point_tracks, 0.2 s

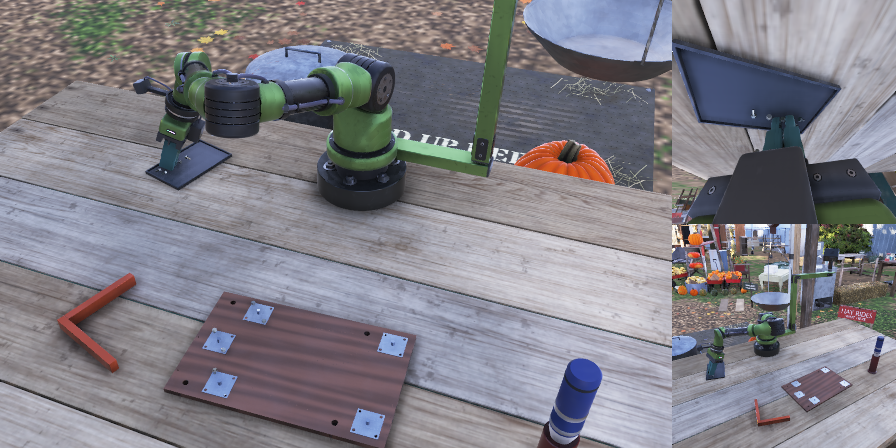R -333 -126 1295, -36 68 64, -15 63 -76, 7. Camera 1502, -1 -77 -64
0: (180.6, 112.3, 1.219)
1: (170.2, 156.0, 1.306)
2: (165.6, 163.5, 1.285)

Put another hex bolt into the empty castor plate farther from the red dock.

0: (180.6, 112.8, 1.219)
1: (170.0, 156.9, 1.305)
2: (165.9, 163.5, 1.287)
